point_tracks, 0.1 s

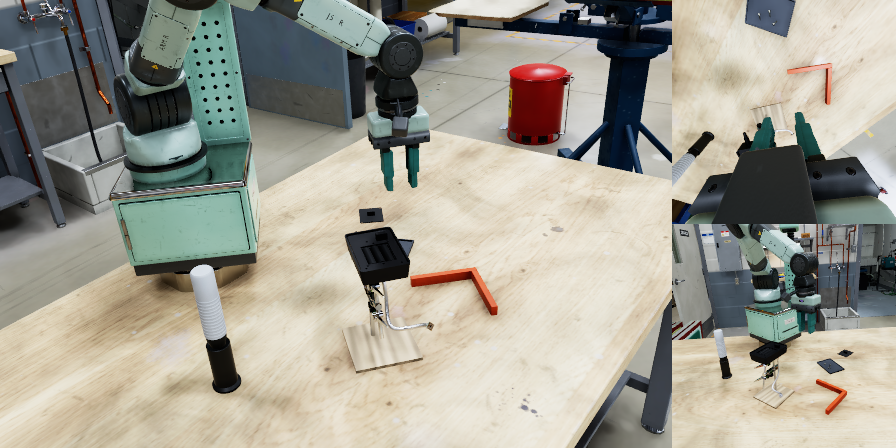R 112 -76 1093, 9 87 49, 98 -15 9, 31. Camera 727, -9 -87 -49
0: (396.5, 113.3, 1.035)
1: (385.1, 181.4, 1.091)
2: (414.0, 177.0, 1.096)

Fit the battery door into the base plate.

0: (400.3, 109.8, 1.083)
1: (389.2, 175.0, 1.140)
2: (416.9, 171.0, 1.144)
